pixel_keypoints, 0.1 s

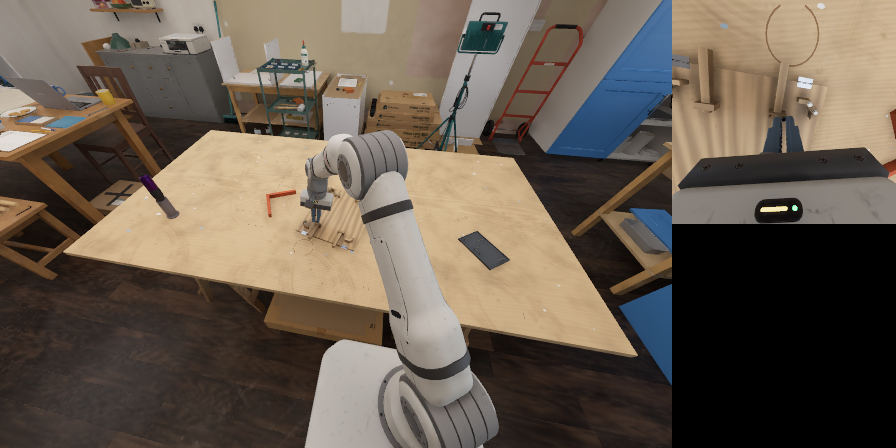R -78 -20 873, -9 69 71, -98 -17 4, 6. Base. Head 10 48. Camera 675, 0 -67 -74

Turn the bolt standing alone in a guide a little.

R480454498480491499477490498 B500500500
